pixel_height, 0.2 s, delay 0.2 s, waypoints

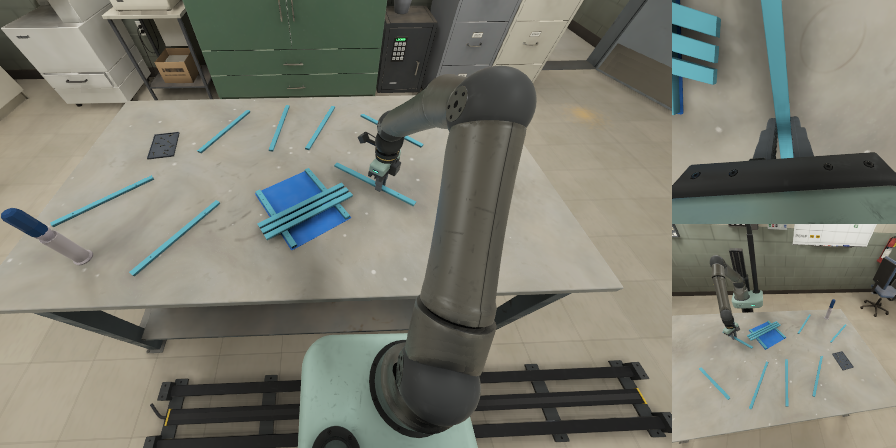R 147 634 602, 0 100 1, 59 -1 81, 16. Base. Camera 671, 0 82 57, 100 0 0

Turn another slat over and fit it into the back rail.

R362188065499455500484
